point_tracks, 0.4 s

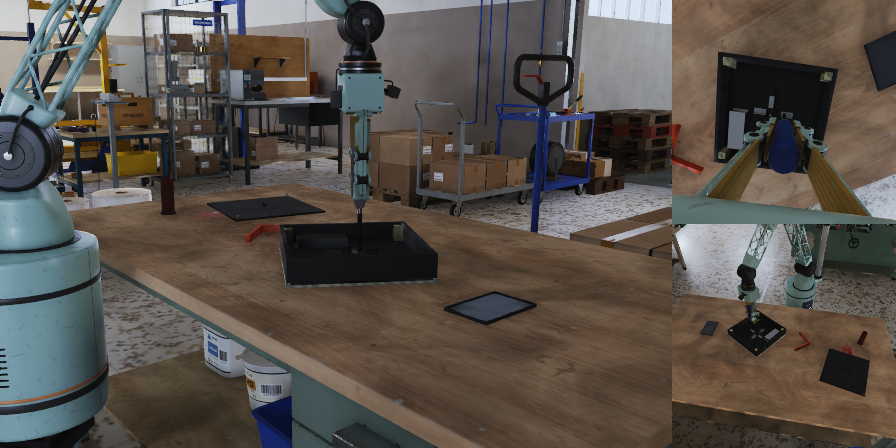R 51 -79 1436, 0 97 23, 13 23 -97, 31. Base. Camera 419, 0 -98 -22
0: (358.9, 130.3, 1.409)
1: (356.9, 184.3, 1.461)
2: (360.6, 188.3, 1.412)
base: (0.000, 0.000, 0.000)

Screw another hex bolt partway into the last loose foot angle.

0: (356.7, 127.8, 1.448)
1: (354.9, 180.8, 1.495)
2: (357.8, 183.9, 1.455)
